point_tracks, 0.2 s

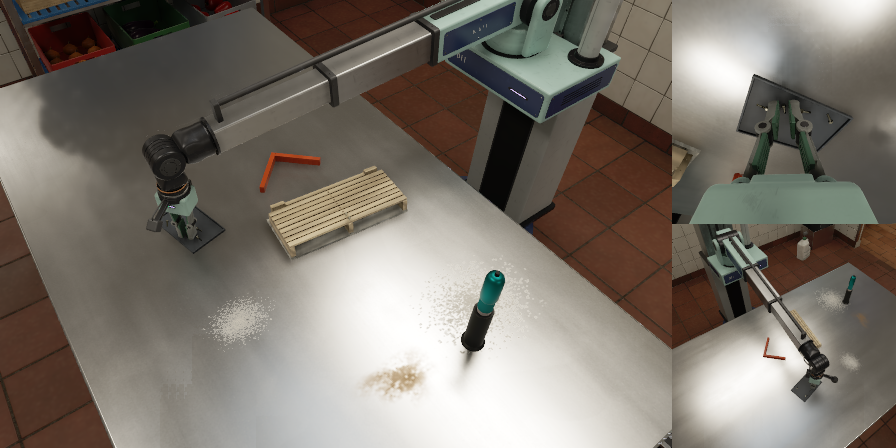R -345 16 1273, 0 66 75, -97 -20 17, 12. Base. Camera 987, 0 -66 -75
0: (174.7, 193.7, 1.183)
1: (192.3, 231.3, 1.271)
2: (179.5, 228.6, 1.276)
base: (0.000, 0.000, 0.000)

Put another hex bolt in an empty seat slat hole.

0: (174.8, 195.2, 1.186)
1: (192.2, 232.6, 1.274)
2: (179.5, 229.9, 1.279)
